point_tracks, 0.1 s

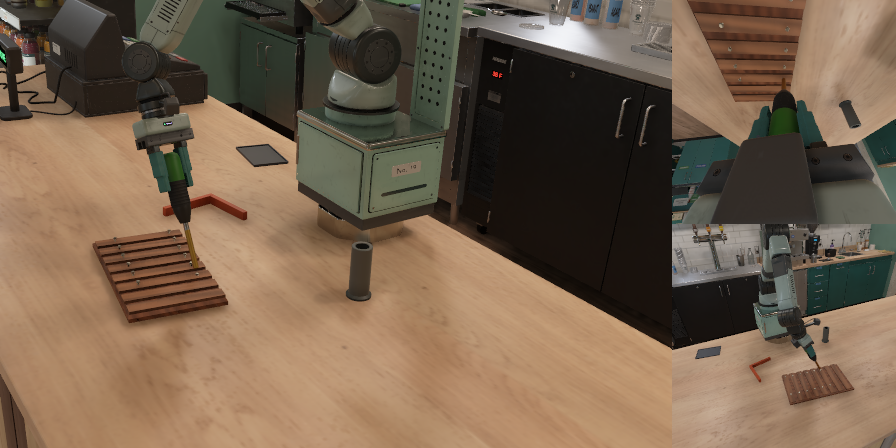R -296 -75 1482, 22 97 9, 76 -22 60, 36. Camera 736, 6 -91 -41
0: (159.2, 118.3, 1.472)
1: (160.9, 185.3, 1.465)
2: (187.9, 179.4, 1.499)

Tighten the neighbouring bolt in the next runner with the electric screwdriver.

0: (165.4, 112.2, 1.450)
1: (165.6, 180.0, 1.460)
2: (187.9, 175.1, 1.488)
